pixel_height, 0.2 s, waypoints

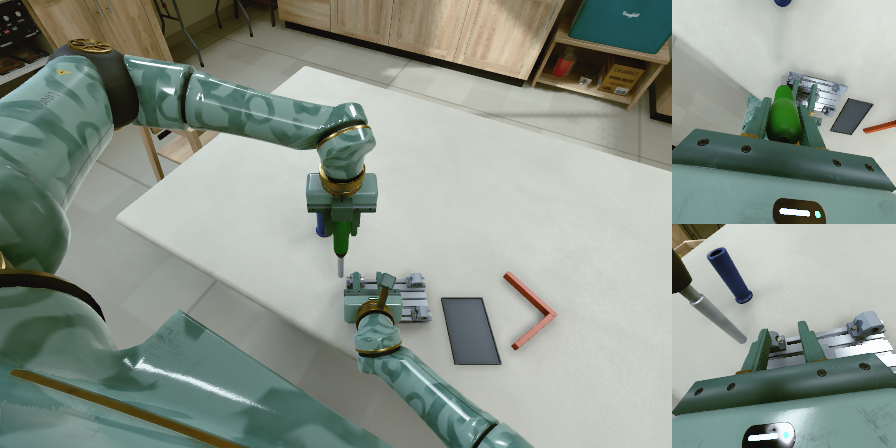R 71 657 357, 0 47 88, 100 0 0, 39. L 10 488 368, 0 100 1, 100 0 0, 36. Base. Camera 718, 0 79 61, 100 0 0

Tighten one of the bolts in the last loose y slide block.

R367277060500500500500 L340227231500500500489 B500500500
